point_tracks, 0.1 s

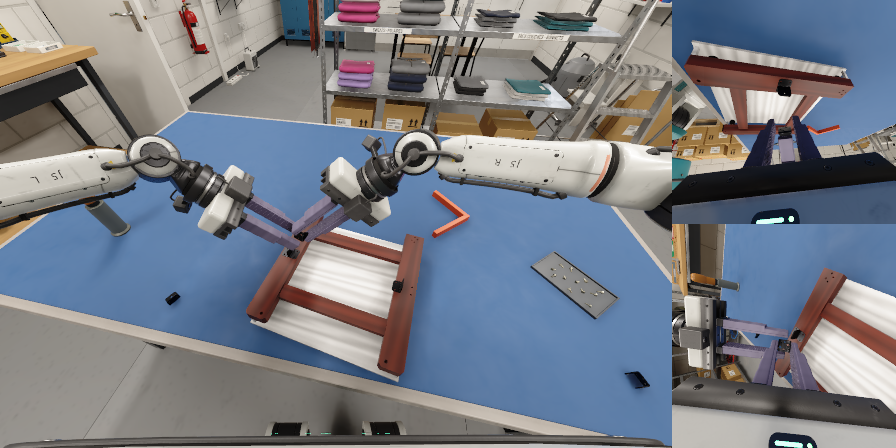R -64 15 489, -71 47 53, 70 46 54, 23. L -89 24 500, 71 47 53, -1 -74 67, 32. Base. Camera 524, 0 -66 -75
0: (346.8, 199.5, 0.425)
1: (294.9, 225.4, 0.477)
2: (311.2, 234.8, 0.500)
10: (238.8, 205.4, 0.436)
11: (293.2, 225.2, 0.517)
12: (290.5, 244.7, 0.482)
base: (0.000, 0.000, 0.000)

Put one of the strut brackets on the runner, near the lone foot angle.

0: (346.9, 199.6, 0.425)
1: (299.5, 228.0, 0.483)
2: (307.1, 232.4, 0.494)
10: (238.1, 205.0, 0.435)
11: (292.9, 223.8, 0.519)
12: (289.8, 245.6, 0.480)
